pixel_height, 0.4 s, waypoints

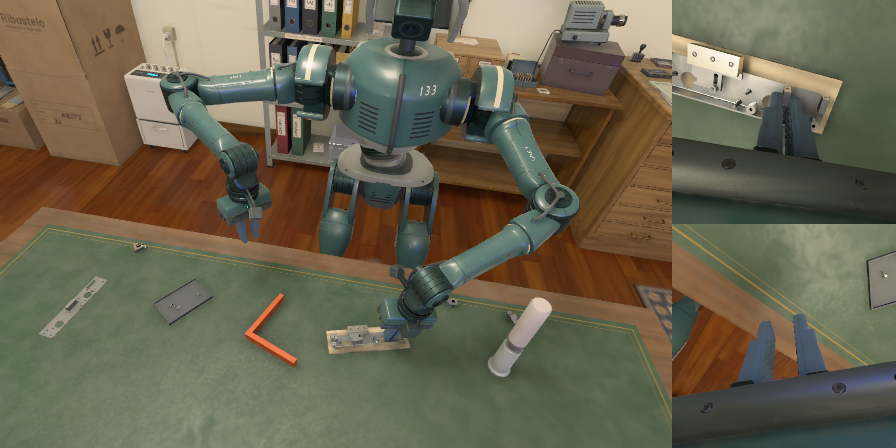R -169 663 667, 0 100 -1, -76 0 -65, 19. L 168 769 476, -19 97 11, 97 18 14, 5. Base. Camera 796, 4 68 73, 100 -6 0

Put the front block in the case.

R248234132 L389333027492500487495 B500500500
